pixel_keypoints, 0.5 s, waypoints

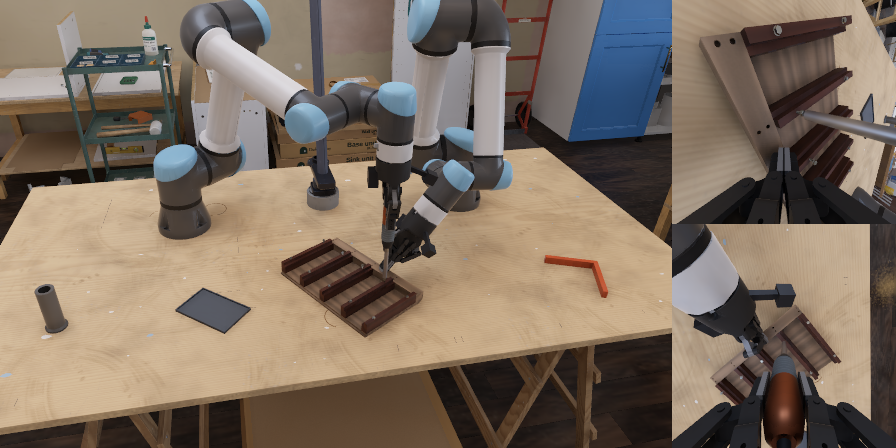R 121 -16 1223, 0 85 53, 3 53 -84, 30. L 129 97 1360, -59 78 22, -72 -38 -58, 0. Camera 1615, 1 -85 -53

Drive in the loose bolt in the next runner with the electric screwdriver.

R556422503551486500554501507 L579504502548558503553562503
